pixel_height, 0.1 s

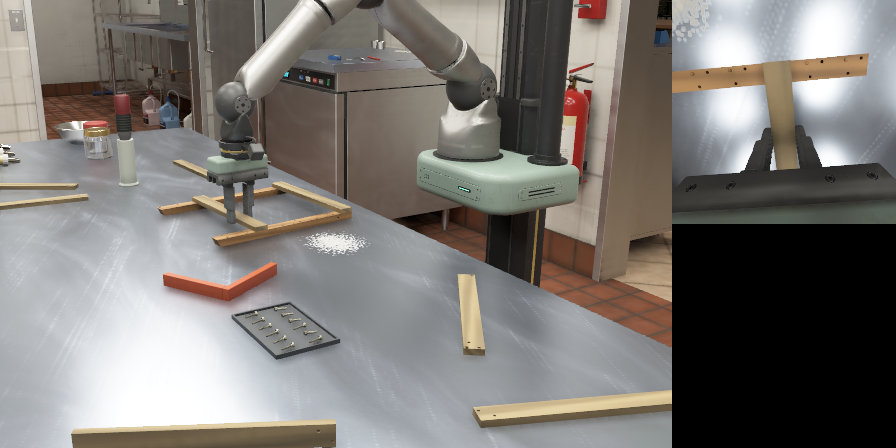R -192 426 1420, 0 100 0, -81 0 -59, 27. Base. Camera 455, 0 30 95, 100 0 0

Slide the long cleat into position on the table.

R243213029500510500490
